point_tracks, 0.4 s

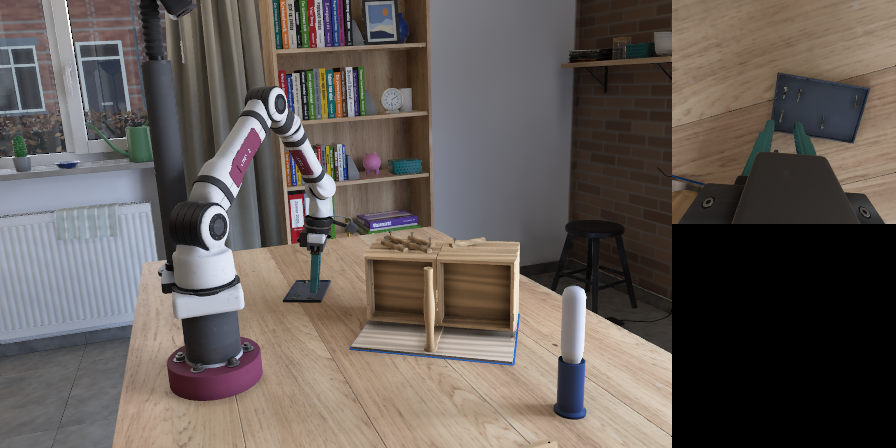R -52 150 1458, -6 97 24, 9 -24 97, 28. Camera 523, -6 -97 -23
0: (316.4, 237.1, 1.429)
1: (312.4, 287.4, 1.435)
2: (314.9, 280.8, 1.482)

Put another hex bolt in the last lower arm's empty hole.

0: (316.7, 237.8, 1.430)
1: (312.5, 288.0, 1.436)
2: (315.1, 281.5, 1.482)
